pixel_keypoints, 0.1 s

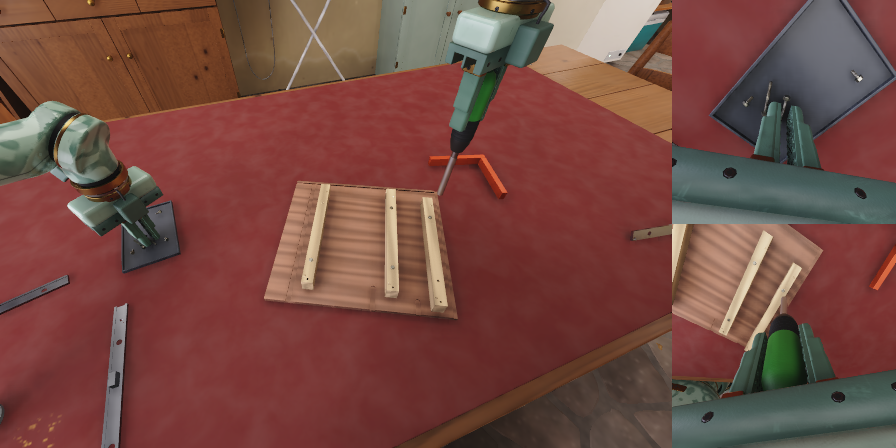R 180 -147 392, 0 64 77, 79 -47 39, 30. L -351 23 540, 0 65 76, 55 -64 54, 8. Base. Head -8 50. Camera 1207, 0 -64 -77

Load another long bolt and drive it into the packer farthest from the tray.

R672175497622343503640329493 L276449509321510510305527505 B500500500 E501500
